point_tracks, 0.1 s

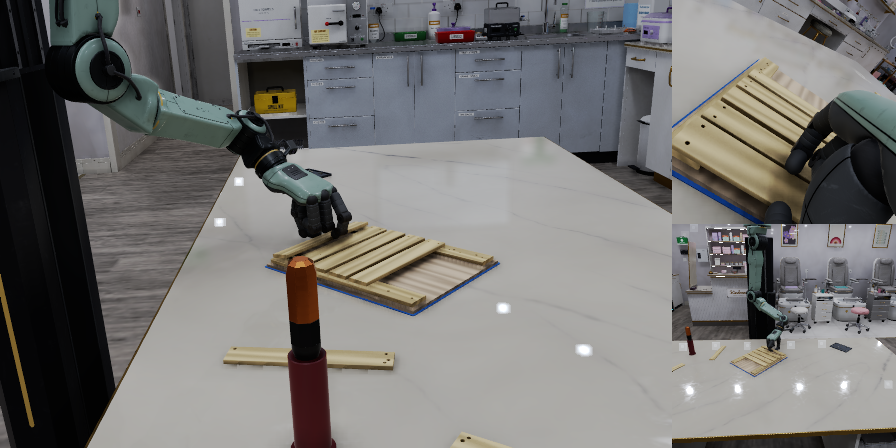R -18 31 1267, 26 94 24, 71 -2 -70, 17, tips 23 31 129, 23 81 130, 8 54 76, -13 52 68. Base. Camera 445, -5 -95 -32
0: (308.4, 179.1, 1.238)
1: (318.6, 239.2, 1.280)
2: (332.3, 239.2, 1.254)
3: (0.023, 0.031, 0.129)
4: (0.023, 0.081, 0.130)
5: (0.008, 0.054, 0.076)
6: (-0.013, 0.052, 0.068)
base: (0.000, 0.000, 0.000)

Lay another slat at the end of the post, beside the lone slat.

0: (308.5, 179.6, 1.239)
1: (321.4, 239.8, 1.275)
2: (329.5, 239.8, 1.259)
3: (0.023, 0.035, 0.127)
4: (0.023, 0.076, 0.128)
5: (0.008, 0.053, 0.076)
